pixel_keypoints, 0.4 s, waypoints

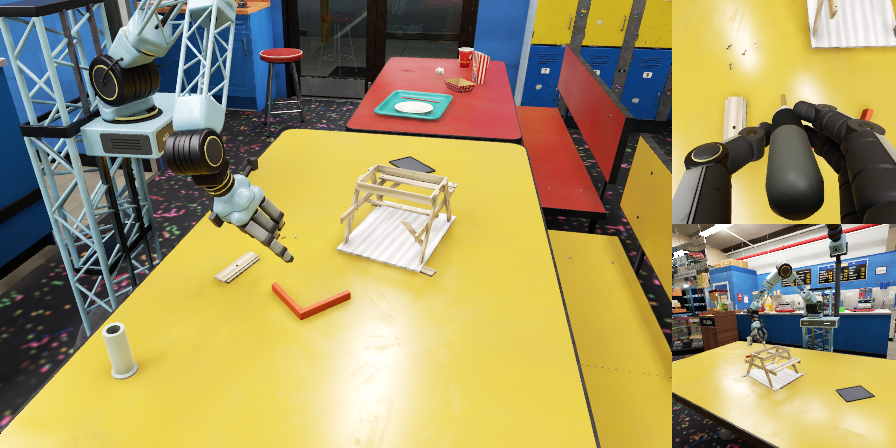R -171 21 1163, 31 55 78, 83 24 -50, 23, tips 0 -22 175, 30 19 177, 0 25 178, -30 95 176. Base. Camera 729, -1 -87 -49

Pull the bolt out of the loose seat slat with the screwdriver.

R404464511423508507433513514t500524489i500480491m500481494 B500500500
